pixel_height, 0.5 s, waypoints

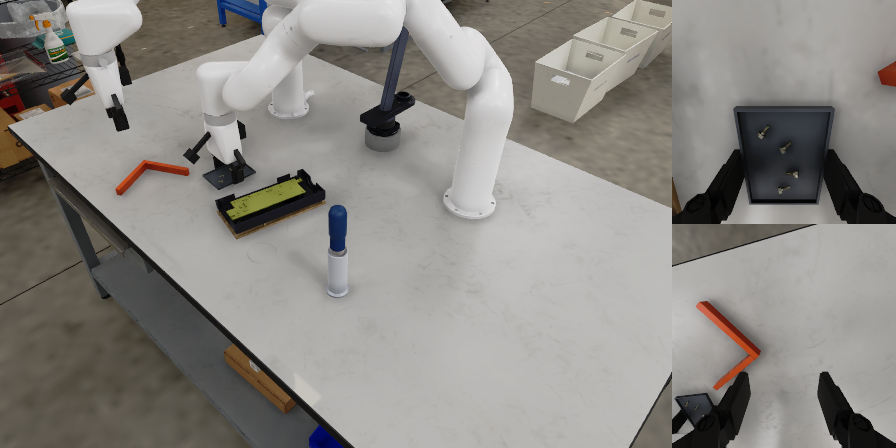R -557 683 1192, 0 100 0, -54 0 84, 69. L -277 797 1120, 0 100 0, -66 0 75, 78. Camera 818, 0 66 75, 100 0 0

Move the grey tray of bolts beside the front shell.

L228169019500500500490
